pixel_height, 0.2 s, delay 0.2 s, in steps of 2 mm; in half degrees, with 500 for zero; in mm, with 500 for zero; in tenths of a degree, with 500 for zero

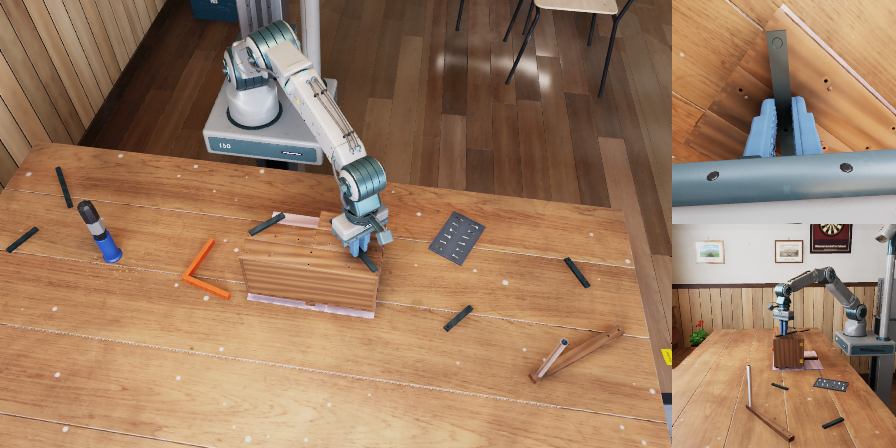R 53 981 678, 0 100 0, -82 0 -57, 13. Base. Camera 1937, 0 80 60, 100 0 0

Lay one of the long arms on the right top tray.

R357249474499500499487
